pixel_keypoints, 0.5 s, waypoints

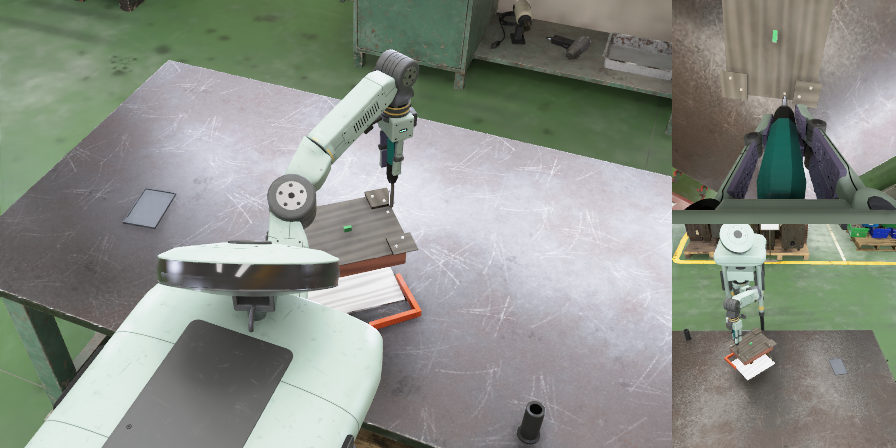R 130 -139 1759, 2 73 68, -38 -63 68, 27. Base. Camera 1448, -1 -73 -69

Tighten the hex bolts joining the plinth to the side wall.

R557344499557411505553403494
